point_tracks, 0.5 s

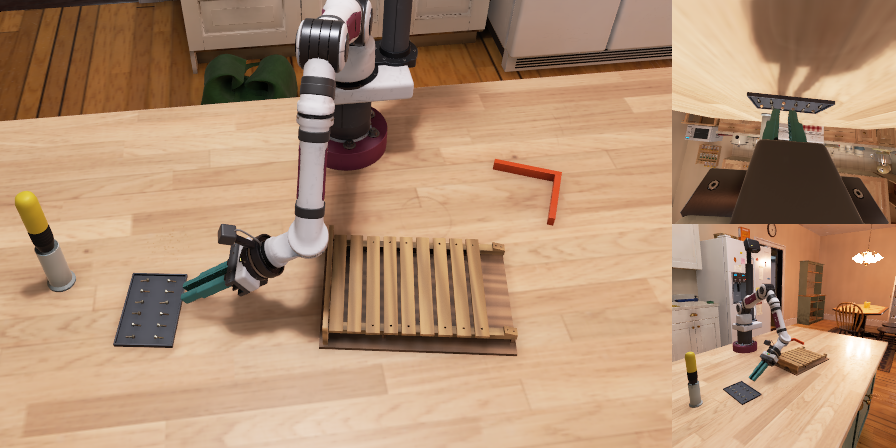R -241 111 1194, -82 37 44, -2 74 -67, 12. Camera 995, 0 -68 -74
0: (245.0, 264.9, 1.142)
1: (190.9, 282.4, 1.205)
2: (187.9, 298.0, 1.183)

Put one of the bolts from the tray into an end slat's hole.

0: (243.2, 266.7, 1.146)
1: (189.3, 284.4, 1.209)
2: (186.4, 300.0, 1.187)
